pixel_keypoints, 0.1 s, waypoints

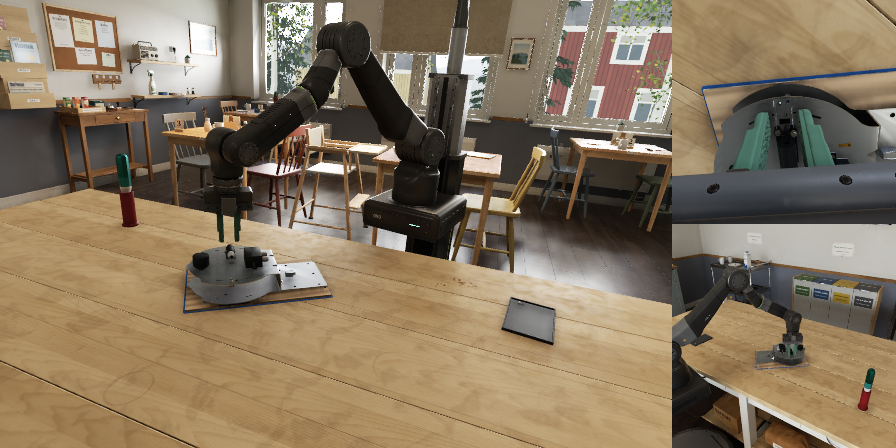R -262 30 994, -7 93 36, 96 -4 29, 25. Base. Camera 1227, 5 -94 -34

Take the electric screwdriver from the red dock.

R392428489 B500501500
